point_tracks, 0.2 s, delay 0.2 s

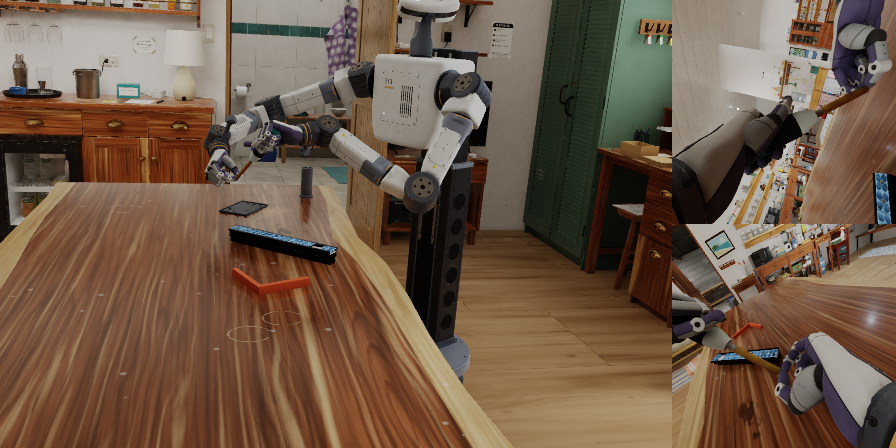R -288 -120 1980, 68 67 -30, -56 20 -80, 0, tips 18 40 106, 20 53 107, 7 45 63, -10 43 56, -22 42 51. L -215 -187 1854, -50 68 -53, 80 61 3, 0, tips 66 -96 78, 21 -34 83, 5 -29 70, -11 -27 63, -27 -29 58. Base. Camera 574, 5 -96 -28
0: (209.2, 154.5, 2.017)
1: (237.4, 180.7, 1.988)
2: (232.7, 181.8, 1.972)
3: (0.018, 0.040, 0.106)
4: (0.020, 0.053, 0.107)
5: (0.007, 0.045, 0.063)
6: (-0.010, 0.043, 0.056)
7: (-0.022, 0.042, 0.051)
10: (279.6, 126.7, 1.918)
11: (258.4, 156.0, 1.855)
12: (252.5, 151.5, 1.854)
13: (0.066, -0.096, 0.078)
14: (0.021, -0.034, 0.083)
15: (0.005, -0.029, 0.070)
16: (-0.011, -0.027, 0.063)
17: (-0.027, -0.029, 0.058)
base: (0.000, 0.000, 0.000)

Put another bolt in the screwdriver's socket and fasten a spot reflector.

0: (206.1, 154.7, 2.009)
1: (236.8, 179.9, 1.990)
2: (232.4, 181.5, 1.973)
3: (0.019, 0.046, 0.103)
4: (0.020, 0.049, 0.105)
7: (-0.021, 0.042, 0.051)
10: (280.1, 126.8, 1.920)
11: (256.8, 154.3, 1.854)
12: (251.1, 149.6, 1.855)
13: (0.065, -0.095, 0.080)
14: (0.021, -0.033, 0.078)
15: (0.005, -0.031, 0.064)
16: (-0.011, -0.029, 0.059)
17: (-0.027, -0.029, 0.057)
